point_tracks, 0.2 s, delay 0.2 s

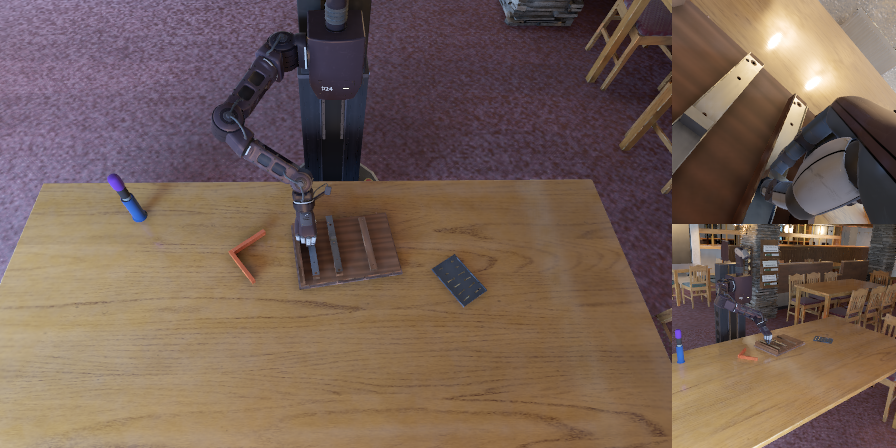R -77 51 1303, -2 56 83, 13 82 -55, 0, tips 13 30 104, 14 47 105, 6 37 60, -9 34 53, -18 33 49. Base. Camera 1180, 2 -52 -85
0: (309.1, 217.5, 1.203)
1: (309.9, 236.7, 1.308)
2: (310.6, 242.1, 1.297)
3: (0.013, 0.030, 0.104)
4: (0.014, 0.047, 0.105)
5: (0.006, 0.037, 0.060)
6: (-0.009, 0.034, 0.053)
7: (-0.018, 0.033, 0.049)
base: (0.000, 0.000, 0.000)

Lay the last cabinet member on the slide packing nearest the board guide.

0: (309.1, 217.6, 1.204)
1: (309.9, 236.1, 1.311)
2: (310.7, 242.9, 1.297)
3: (0.013, 0.026, 0.105)
4: (0.013, 0.051, 0.105)
5: (0.006, 0.037, 0.061)
6: (-0.009, 0.034, 0.054)
7: (-0.018, 0.033, 0.050)
